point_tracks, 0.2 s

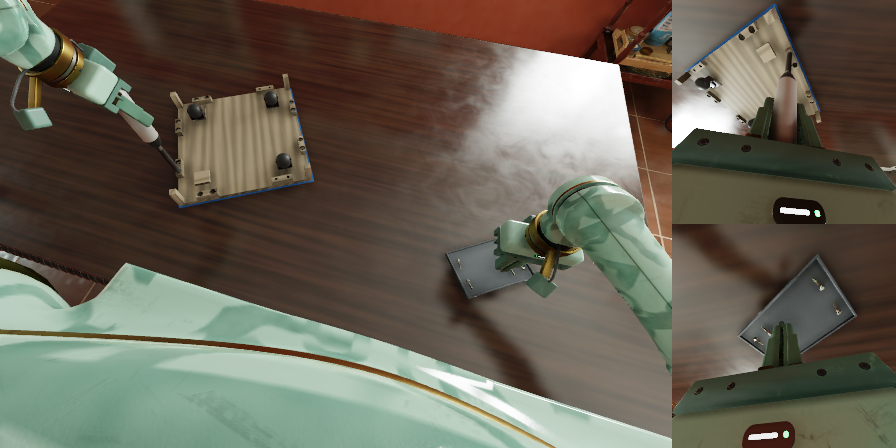R 321 76 553, -1 44 90, -97 -22 10, 3. L -354 -193 515, 14 17 97, -89 -40 20, 30. Base. Camera 1322, 0 -44 -90
0: (544.6, 238.2, 0.445)
1: (509.5, 264.4, 0.552)
2: (497.3, 261.7, 0.554)
10: (64.2, 67.0, 0.398)
11: (124.9, 109.6, 0.520)
12: (145.9, 118.7, 0.510)
base: (0.000, 0.000, 0.000)

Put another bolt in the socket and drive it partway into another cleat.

0: (544.8, 238.4, 0.445)
1: (510.3, 264.6, 0.552)
2: (496.6, 261.5, 0.554)
10: (62.7, 65.0, 0.396)
11: (130.2, 111.0, 0.515)
12: (138.8, 114.6, 0.511)
